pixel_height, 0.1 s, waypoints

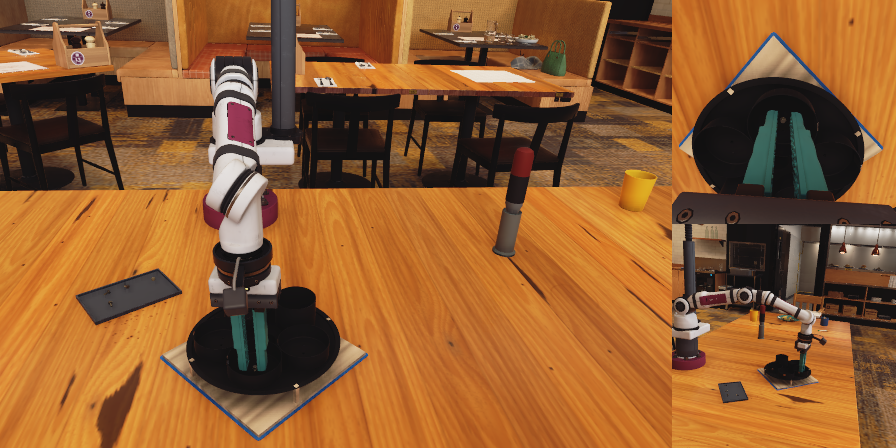R -90 466 533, 4 100 2, -100 4 4, 13. Camera 519, 2 44 90, 100 -4 0

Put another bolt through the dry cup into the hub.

R251350068500499500500
